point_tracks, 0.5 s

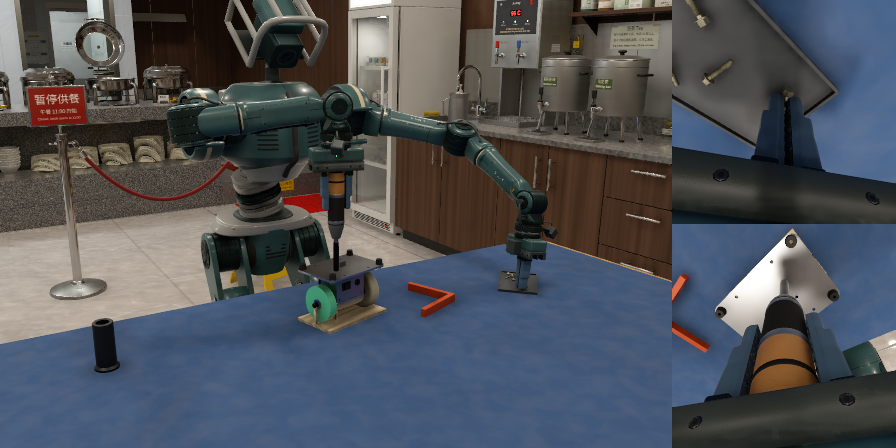R 1 -44 1395, 0 97 25, -97 7 -25, 37. L 471 152 1646, -8 99 15, 28 16 -95, 3. Base. Camera 590, -1 -97 -26
0: (335.2, 146.8, 1.364)
1: (348.0, 201.6, 1.402)
2: (322.4, 203.1, 1.388)
10: (526.2, 236.3, 1.628)
11: (522.9, 283.8, 1.635)
12: (518.0, 281.6, 1.656)
base: (0.000, 0.000, 0.000)

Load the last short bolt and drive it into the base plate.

0: (335.2, 149.6, 1.366)
1: (346.7, 204.3, 1.403)
2: (323.8, 205.7, 1.390)
10: (526.5, 236.7, 1.628)
11: (524.3, 284.6, 1.632)
12: (517.8, 281.6, 1.660)
